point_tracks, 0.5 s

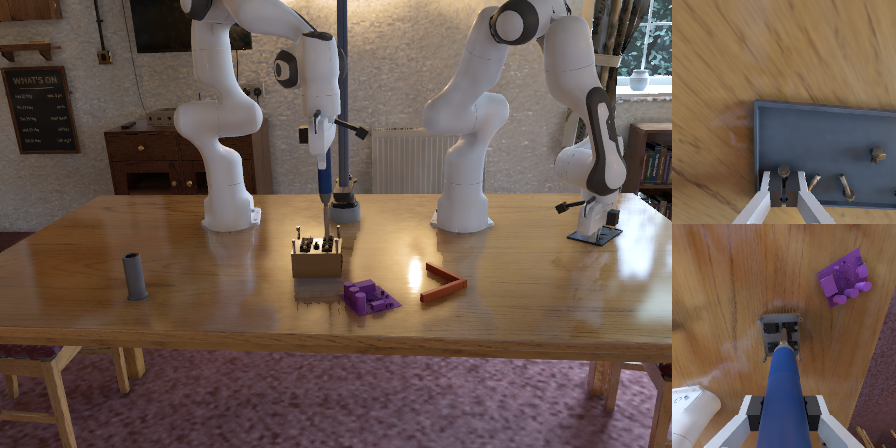R -29 -148 1312, 4 94 35, -11 35 -93, 32. L 703 35 1520, 4 94 34, 66 -28 70, 3. Camera 585, -4 -94 -34
0: (320.1, 108.4, 1.271)
1: (323.9, 157.3, 1.336)
2: (321.1, 162.6, 1.288)
10: (598.2, 193.5, 1.479)
11: (594.4, 234.4, 1.528)
12: (591.5, 236.9, 1.512)

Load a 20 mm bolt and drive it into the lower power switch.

0: (320.1, 108.0, 1.271)
1: (323.1, 158.5, 1.321)
2: (322.0, 160.5, 1.303)
10: (598.8, 188.7, 1.475)
11: (594.7, 230.1, 1.523)
12: (592.2, 232.2, 1.509)
